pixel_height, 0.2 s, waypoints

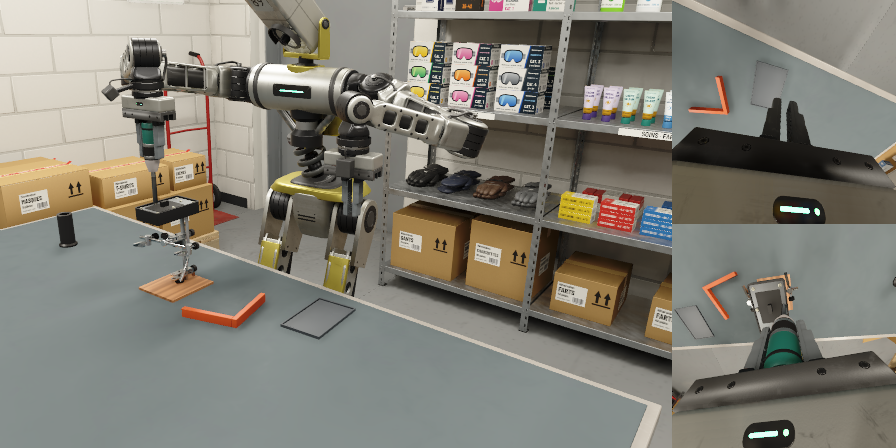R -399 274 1246, -1 100 -1, -88 -1 47, 34. L 40 363 1138, 0 100 0, 88 -1 -48, 10. Base. Camera 595, 1 33 94, 100 -2 0

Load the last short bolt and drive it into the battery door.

R151153318500500500466 L351209233500500500501
